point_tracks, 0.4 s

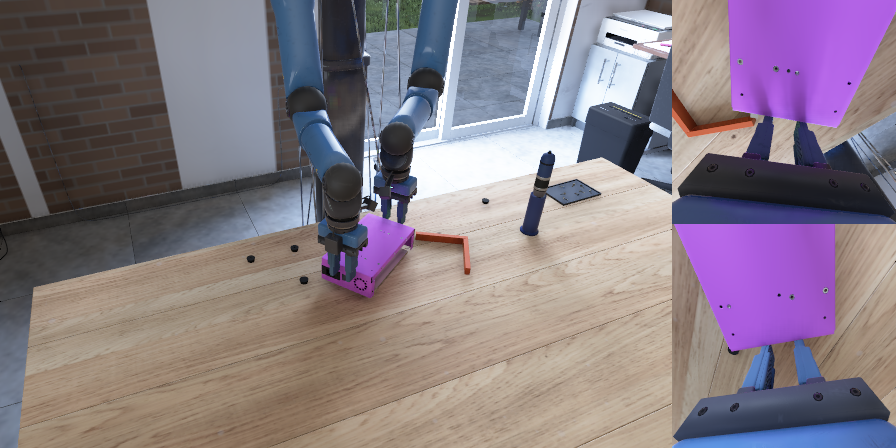R 15 103 1123, 1 83 56, 85 29 -44, 30. L 146 -16 1298, 4 79 61, -85 -30 44, 31. Base. Camera 1547, 0 -83 -56
0: (341.7, 224.9, 1.055)
1: (332.1, 266.4, 1.134)
2: (351.6, 274.0, 1.112)
10: (394.6, 176.4, 1.225)
11: (384.0, 213.8, 1.309)
12: (402.0, 219.7, 1.287)
base: (0.000, 0.000, 0.000)

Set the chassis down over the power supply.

0: (339.4, 225.6, 1.049)
1: (330.7, 266.3, 1.131)
2: (350.1, 274.0, 1.109)
10: (395.9, 171.4, 1.223)
11: (384.8, 210.1, 1.304)
12: (402.7, 215.8, 1.282)
